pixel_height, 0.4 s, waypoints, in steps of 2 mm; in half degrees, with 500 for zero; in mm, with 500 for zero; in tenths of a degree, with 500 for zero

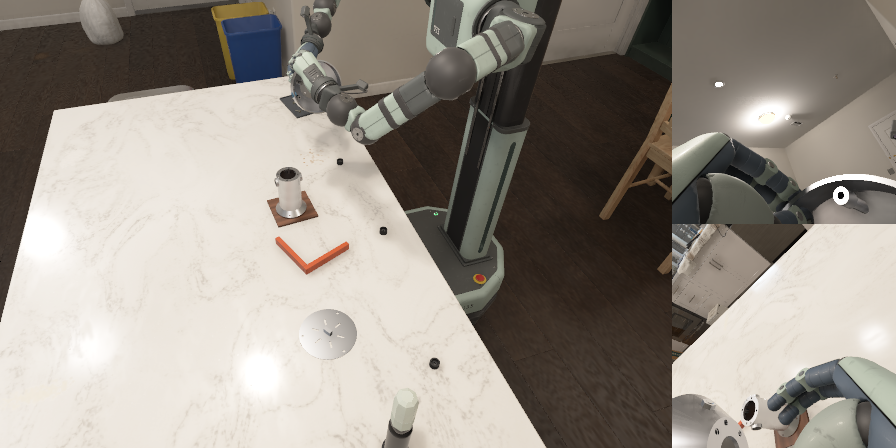R -91 579 1164, 25 4 -97, -79 59 -18, 31, tips 13 17 104, 20 61 105, 5 60 105, -9 34 55. L -85 511 1080, -34 35 87, 49 86 -16, 0, tips 13 -31 103, 17 -41 104, 4 -40 105, -10 -38 103. Base. Camera 1613, 0 70 71, 100 1 0

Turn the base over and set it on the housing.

R306071518518492518499t500501500i500500500m500500500r500500500 L292078539470490475500t505471485i498516491m501513492r500499500 B500500500
